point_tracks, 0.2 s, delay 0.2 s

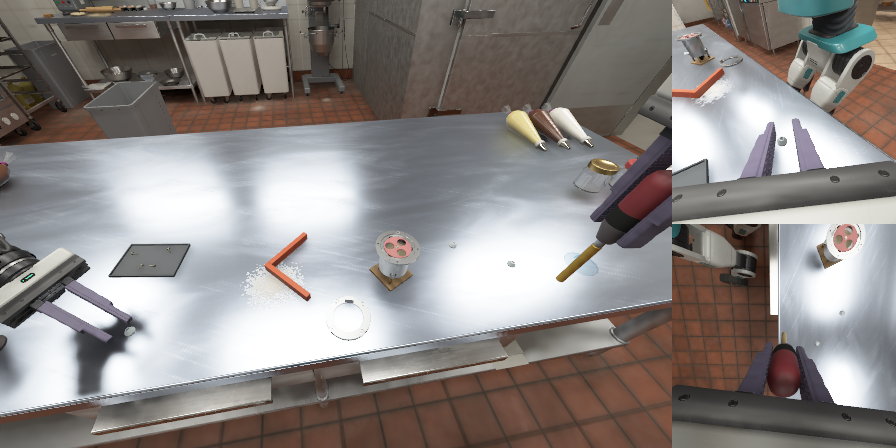R 367 2 331, 0 71 71, -2 -71 71, 36. L -404 188 468, 81 57 14, -35 66 -66, 27. Base. Head 0 45. Camera 499, 0 -71 -71
0: (717.3, 136.9, 0.246)
1: (637.4, 240.8, 0.312)
2: (602.8, 210.0, 0.351)
10: (50.1, 290.9, 0.451)
11: (101.5, 338.2, 0.452)
12: (125.2, 314.4, 0.483)
base: (0.000, 0.000, 0.000)
head: (-0.001, 0.786)

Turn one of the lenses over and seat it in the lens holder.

0: (718.2, 135.9, 0.246)
1: (634.6, 237.2, 0.314)
2: (606.1, 212.0, 0.347)
10: (53.4, 292.5, 0.456)
11: (104.0, 339.3, 0.457)
12: (127.1, 316.0, 0.488)
head: (0.000, 0.786)
